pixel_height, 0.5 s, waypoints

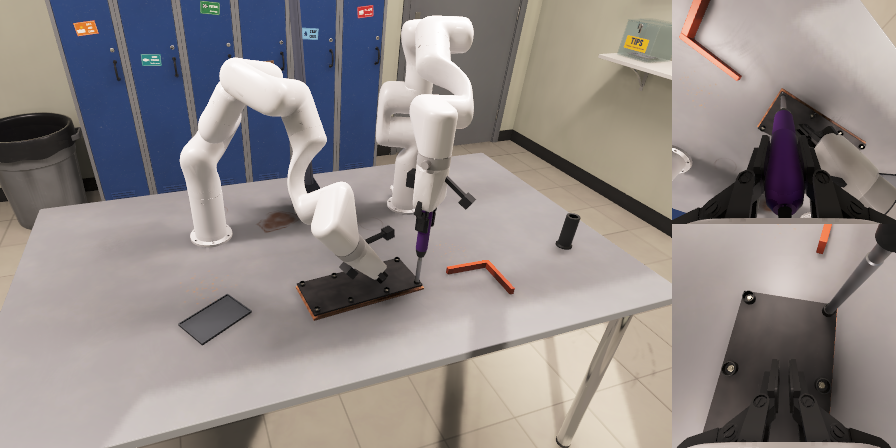R 127 772 976, 52 79 34, 55 0 -84, 10. L 232 601 976, 0 100 -1, -55 -1 -83, 30. Camera 816, 1 54 84, 100 -2 0

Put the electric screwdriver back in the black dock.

R377274040500500500500 L425216222500500500470
